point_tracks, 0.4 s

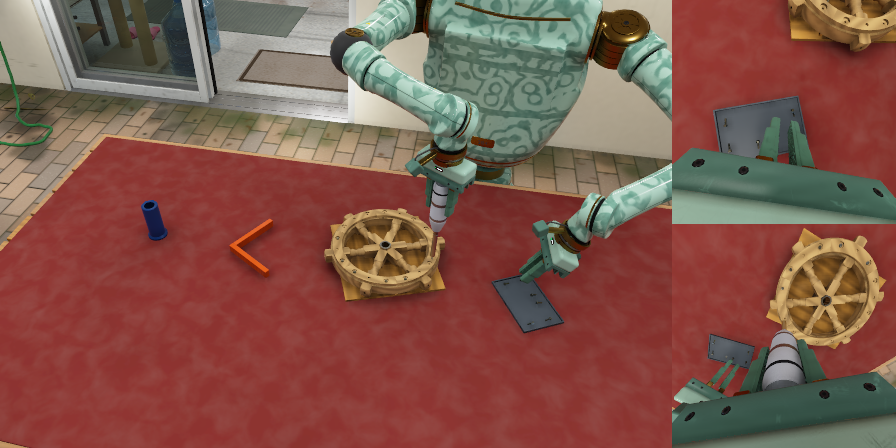R 216 -39 1171, 1 74 67, -73 -45 51, 37. L 418 109 1234, -46 60 65, 12 -69 72, 13. Base. Camera 985, -1 -73 -68
0: (446.0, 157.0, 1.090)
1: (450.3, 210.2, 1.156)
2: (427.8, 198.3, 1.185)
10: (565.4, 241.0, 1.156)
11: (524.9, 267.2, 1.246)
12: (526.7, 278.5, 1.223)
base: (0.000, 0.000, 0.000)

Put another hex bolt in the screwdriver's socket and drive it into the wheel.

0: (444.2, 158.0, 1.090)
1: (446.5, 210.1, 1.159)
2: (427.9, 200.1, 1.183)
10: (556.5, 249.5, 1.143)
11: (537.9, 282.1, 1.237)
12: (545.5, 293.5, 1.214)
